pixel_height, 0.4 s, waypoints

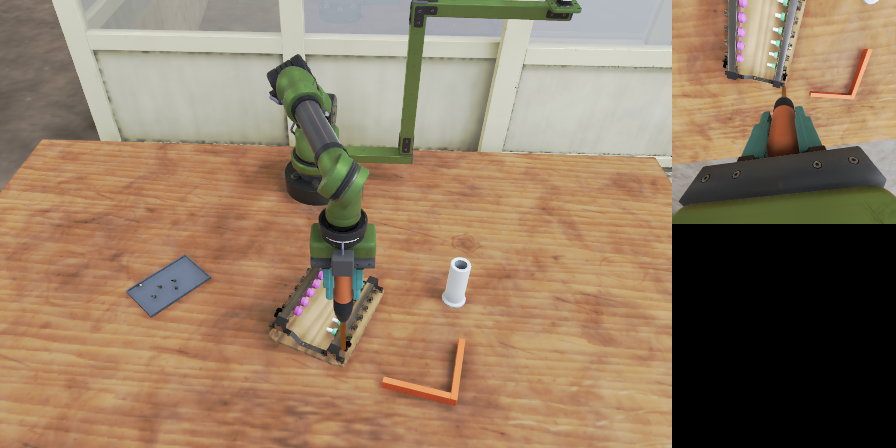R 9 671 578, 1 100 0, 100 -1 -3, 32. Camera 884, 0 68 74, 100 0 0

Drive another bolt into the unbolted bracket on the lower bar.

R342286218500500501484
